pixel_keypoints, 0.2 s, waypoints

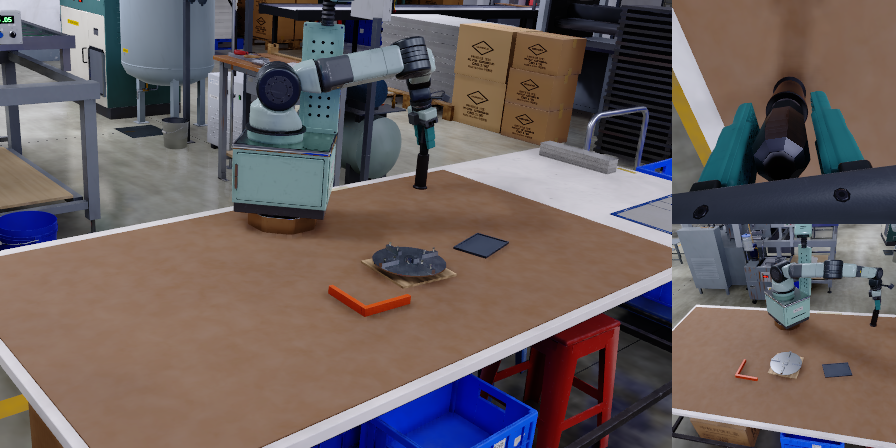R 294 -267 2469, 17 87 47, 52 33 -79, 42. Camera 739, 7 -94 -35

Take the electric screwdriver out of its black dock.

R584321499582369499594376499
